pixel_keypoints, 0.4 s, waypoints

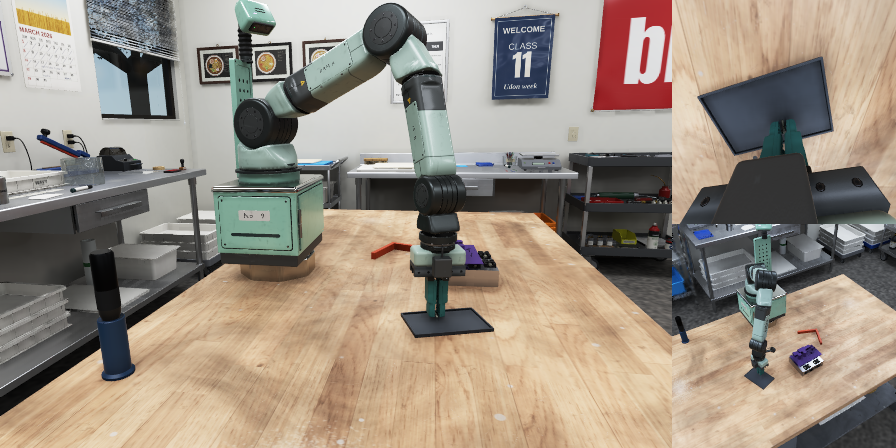R 193 164 859, 2 98 22, -100 2 -2, 8. Camera 372, -2 -98 -22

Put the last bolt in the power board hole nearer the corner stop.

R602522492605612490594612494
